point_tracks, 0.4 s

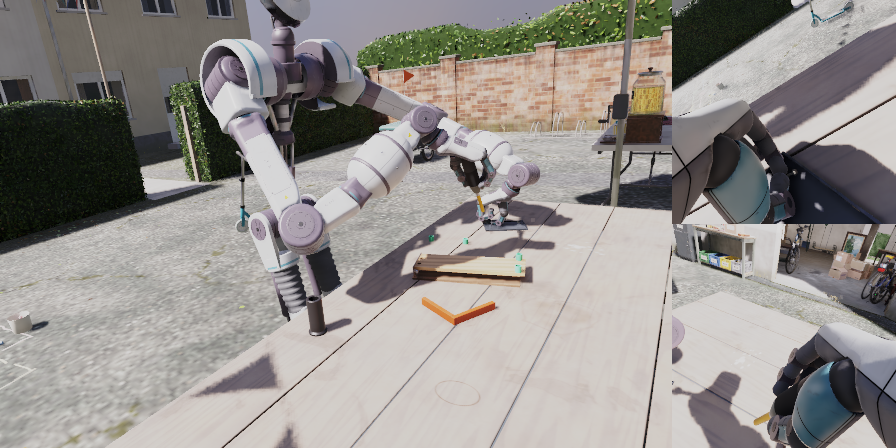R 410 -127 1316, 32 76 57, 87 0 -49, 25, tips 23 36 153, 33 79 153, 8 83 153. L 598 6 1705, 10 92 38, 79 16 -59, 0, tips 24 -51 132, 28 -67 134, 9 -56 78. Base. Camera 1352, -11 -95 -31
0: (466.7, 145.8, 1.247)
1: (465.0, 180.7, 1.327)
2: (480.4, 180.0, 1.305)
3: (0.023, 0.036, 0.153)
4: (0.033, 0.079, 0.153)
5: (0.008, 0.083, 0.153)
10: (491.1, 195.2, 1.659)
11: (492.6, 224.9, 1.699)
12: (487.4, 224.1, 1.711)
13: (0.024, -0.051, 0.132)
14: (0.028, -0.067, 0.134)
15: (0.009, -0.056, 0.078)
base: (0.000, 0.000, 0.000)

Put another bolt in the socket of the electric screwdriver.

0: (466.6, 145.4, 1.247)
1: (467.5, 180.2, 1.322)
2: (477.7, 179.7, 1.308)
3: (0.024, 0.061, 0.145)
4: (0.032, 0.071, 0.151)
5: (0.008, 0.067, 0.146)
10: (490.8, 195.5, 1.660)
11: (492.4, 225.2, 1.700)
12: (487.2, 224.4, 1.711)
13: (0.025, -0.053, 0.130)
14: (0.028, -0.065, 0.133)
